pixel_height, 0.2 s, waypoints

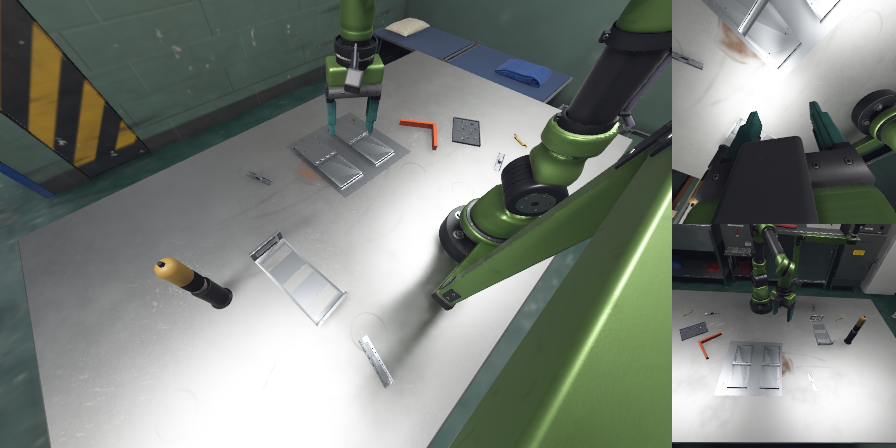R 32 299 430, 0 100 0, 99 0 12, 70. Camera 531, 0 85 52, 100 0 0

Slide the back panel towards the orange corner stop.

R351123206500522500466
